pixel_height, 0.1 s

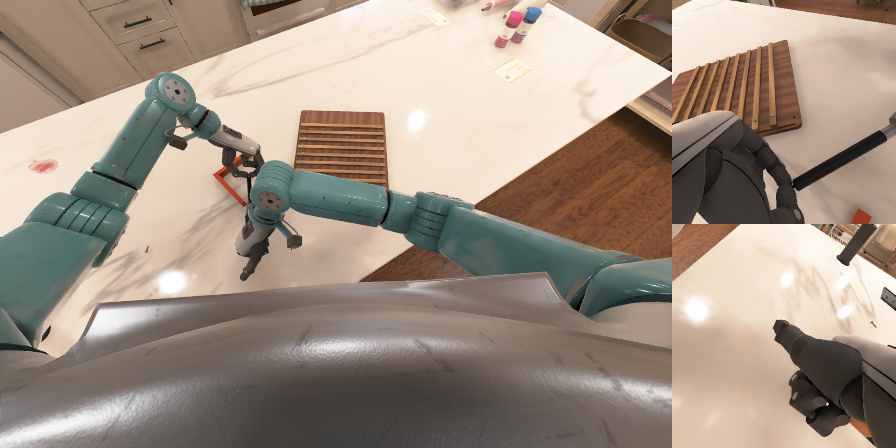R -160 529 133, 19 98 -11, -95 15 -29, 0, tips 65 95 79, 22 38 60, 5 36 57. L -226 501 334, -7 93 -36, -94 -18 -29, 0, tips 17 -38 106, 19 -52 108, 6 -45 63. Base. Head -4 68. Camera 549, 0 93 38, 100 0 0

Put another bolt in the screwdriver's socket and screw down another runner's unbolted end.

R269254021501500500500t498501500i500502499m500503498 L249177048500500500501t500503500i500497500m500500501 B500500500
